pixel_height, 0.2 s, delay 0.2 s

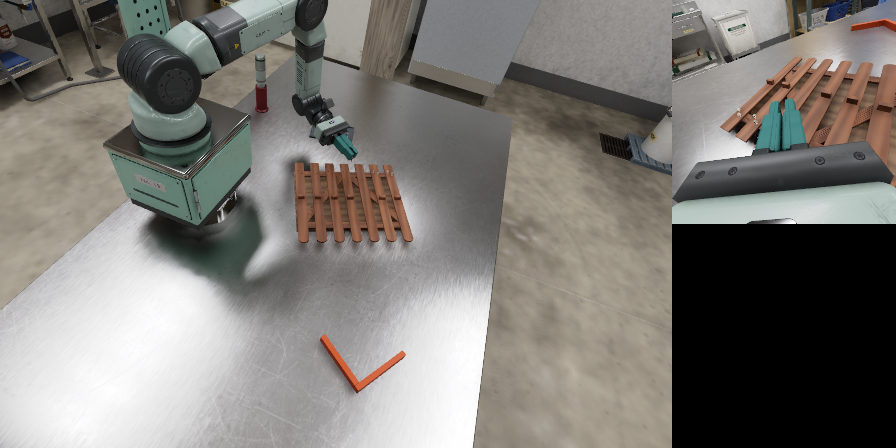R 129 687 877, 64 26 -73, -75 0 -66, 6. Camera 773, 9 75 65, 99 -12 0

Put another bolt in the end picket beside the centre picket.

R347163054495508496494
